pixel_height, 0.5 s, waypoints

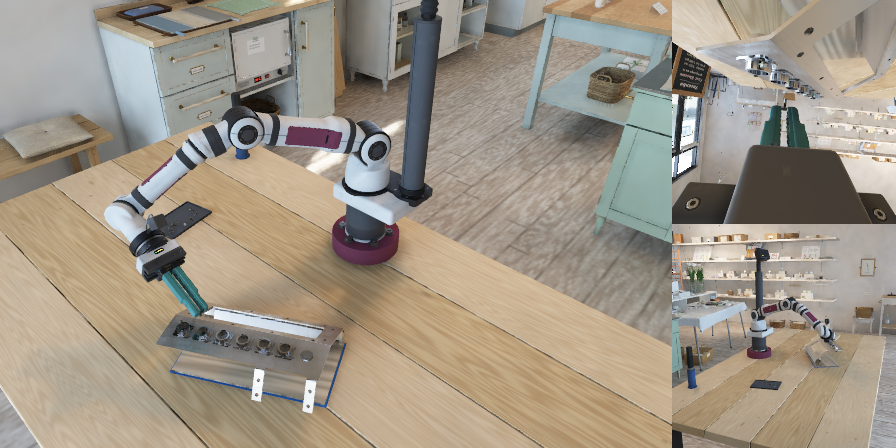R -253 692 691, 65 42 -63, 69 2 72, 6. Camera 850, 0 59 81, 100 0 0

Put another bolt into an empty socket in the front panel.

R202329136501507496500
